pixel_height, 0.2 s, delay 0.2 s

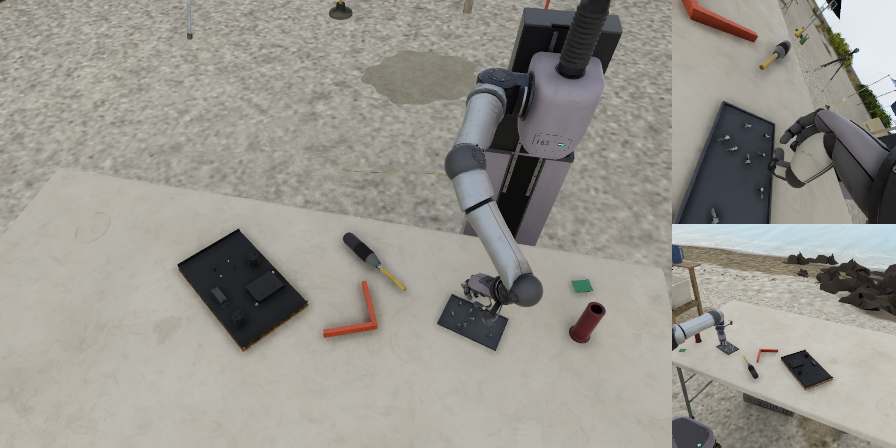R 318 1084 685, -1 100 3, -51 -3 86, 2, tips 14 28 91, 15 50 92, 5 36 62, -8 34 56. Base. Camera 1125, -1 76 65, 100 1 0

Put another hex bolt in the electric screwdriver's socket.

R470309007508483506499t500500500i500500500m500500500r500500500 B500500500
